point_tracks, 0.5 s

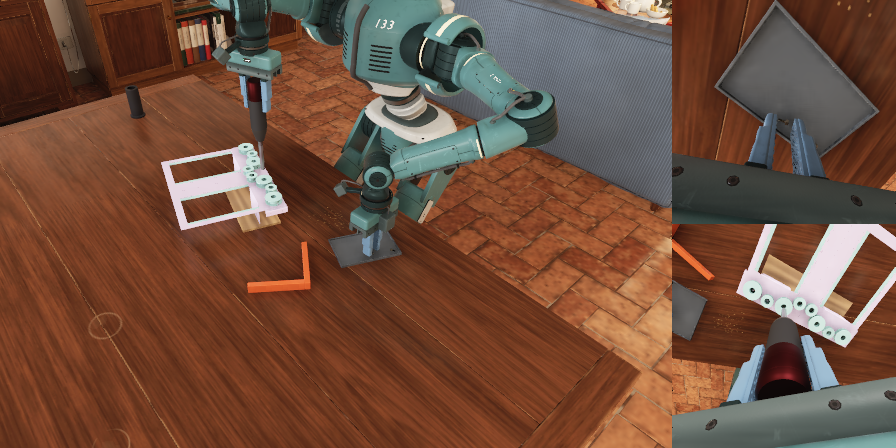R -175 -268 1116, -2 77 64, -90 -29 33, 38. L 81 53 1142, -2 77 64, 68 -46 57, 17. Base. Camera 1554, 2 -77 -64
0: (251.9, 49.0, 1.040)
1: (267.5, 105.3, 1.107)
2: (245.5, 99.7, 1.126)
10: (374.4, 204.3, 1.066)
11: (375.7, 242.3, 1.153)
12: (365.3, 250.1, 1.131)
base: (0.000, 0.000, 0.000)

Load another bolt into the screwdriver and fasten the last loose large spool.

0: (251.9, 48.3, 1.039)
1: (265.6, 104.2, 1.108)
2: (247.4, 99.5, 1.123)
10: (372.0, 207.6, 1.076)
11: (373.4, 245.0, 1.163)
12: (363.0, 252.8, 1.142)
